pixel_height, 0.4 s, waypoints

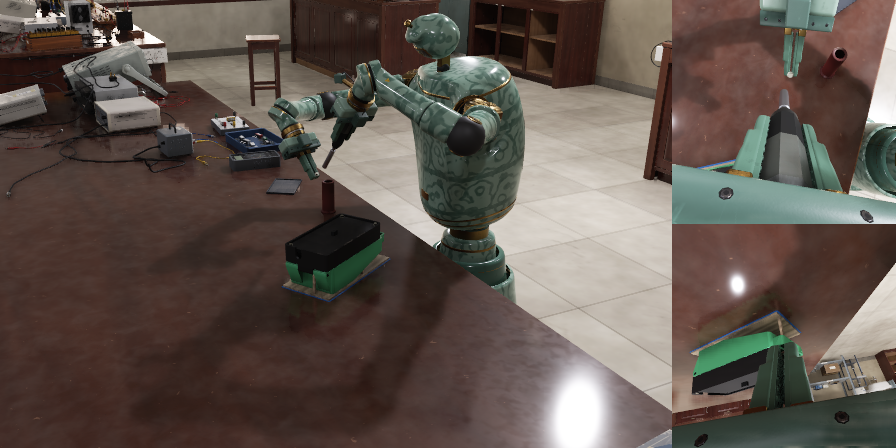R -69 672 2047, 43 75 -50, 78 -3 62, 4. L 10 526 1935, -36 83 43, 83 8 55, 29. Base. Camera 843, 0 37 93, 100 1 0

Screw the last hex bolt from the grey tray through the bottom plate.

R315173181494497499497 L339135315501500500490
